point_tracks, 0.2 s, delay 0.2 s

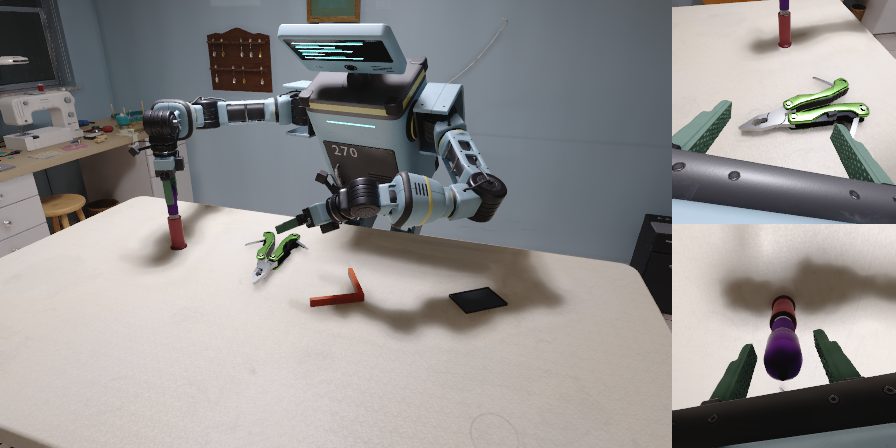R -473 -81 1265, 0 92 40, -19 -39 90, 63. L -100 4 1101, -79 30 54, 53 -13 84, 110. Base. Camera 601, 0 -91 -40
0: (164.5, 154.1, 1.217)
1: (168.6, 199.9, 1.228)
2: (172.9, 190.2, 1.303)
10: (332.5, 209.3, 1.036)
11: (309.8, 221.2, 1.155)
12: (278.5, 228.1, 1.046)
base: (0.000, 0.000, 0.000)

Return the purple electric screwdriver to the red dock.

0: (160.7, 130.8, 1.191)
1: (164.8, 178.0, 1.199)
2: (169.7, 168.9, 1.278)
10: (332.5, 209.2, 1.036)
11: (309.9, 221.2, 1.155)
12: (278.5, 228.0, 1.046)
